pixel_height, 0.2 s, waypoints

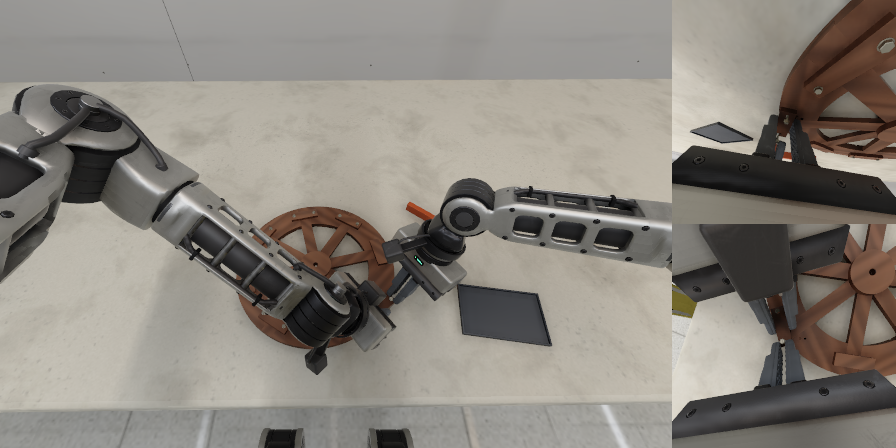R 108 497 222, -31 94 -16, -57 -5 82, 6. L 74 514 203, 46 82 34, -61 1 79, 18. Base. Head 0 53. Camera 541, 0 80 60, 100 0 0

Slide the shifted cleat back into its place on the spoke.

R397292045500500500494 L376308024500500501491 B500500500 E500500
